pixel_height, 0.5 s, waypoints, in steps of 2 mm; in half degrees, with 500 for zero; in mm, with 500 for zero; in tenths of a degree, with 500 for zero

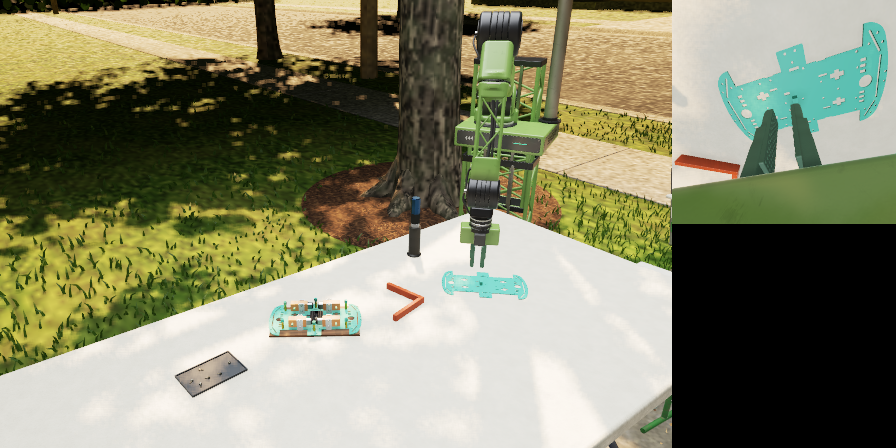R 410 827 1497, 0 100 0, 98 0 -21, 19. Base. Camera 1641, -1 41 91, 100 2 0

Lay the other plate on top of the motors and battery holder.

R481275396499496500500 B500500500
